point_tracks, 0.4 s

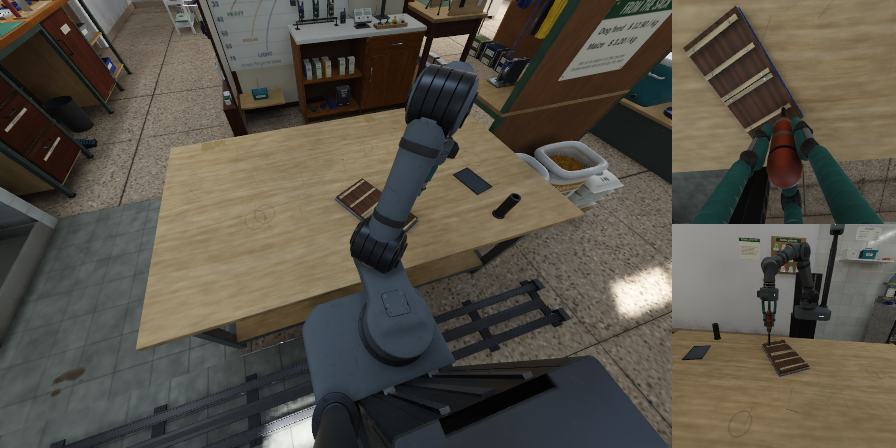R 276 -128 787, -1 56 83, 58 -67 46, 33. Base. Camera 756, 0 -56 -83
0: (425.3, 159.4, 0.687)
1: (410.4, 191.2, 0.775)
2: (416.8, 182.0, 0.799)
base: (0.000, 0.000, 0.000)

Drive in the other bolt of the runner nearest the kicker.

0: (424.6, 160.5, 0.692)
1: (412.0, 189.2, 0.786)
2: (414.4, 185.8, 0.796)
